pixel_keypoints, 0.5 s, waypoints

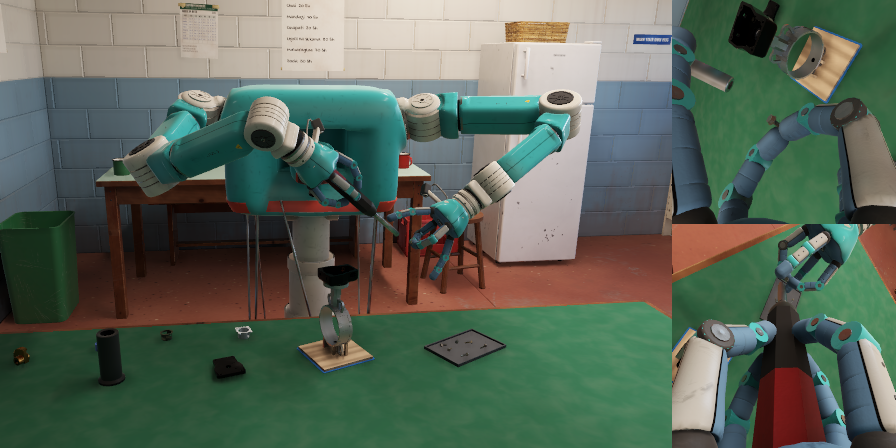R 26 -59 1120, 66 50 55, 44 33 -83, 21, tips 0 -16 123, 17 0 123, 0 18 123, -18 0 122. L 156 47 1219, -78 62 -10, -20 -10 98, 0, tips 0 5 111, 76 0 122, 0 -5 111, -75 0 122. Base. Camera 587, 1 -96 -27

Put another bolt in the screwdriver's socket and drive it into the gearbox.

R483388514521447504528450515t501521487i469504478m504468478r526504484 L620479500t500493495i500500500m500514487r500500500 B500500500
